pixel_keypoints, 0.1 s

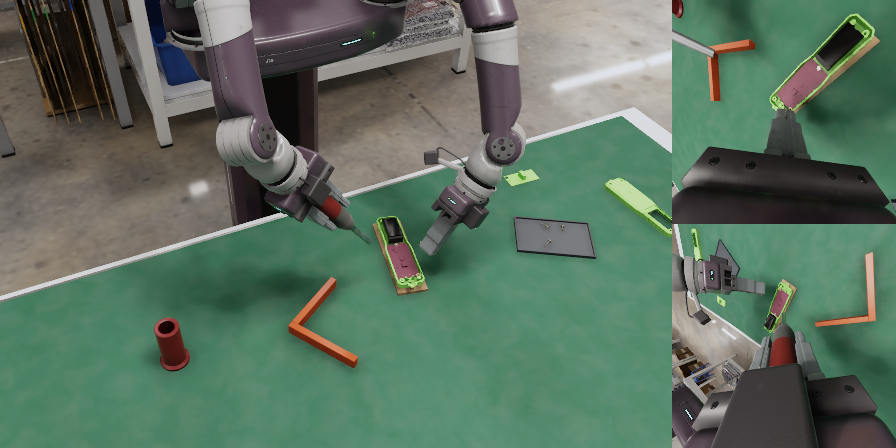R -5 -20 1040, 50 41 76, -51 85 -12, 32. L 167 38 1171, -47 75 45, 58 -12 81, 2. Base. Camera 1682, 1 -72 -69

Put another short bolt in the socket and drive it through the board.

R455431506504466504491500505 L621452500583528496581532499 B500500500
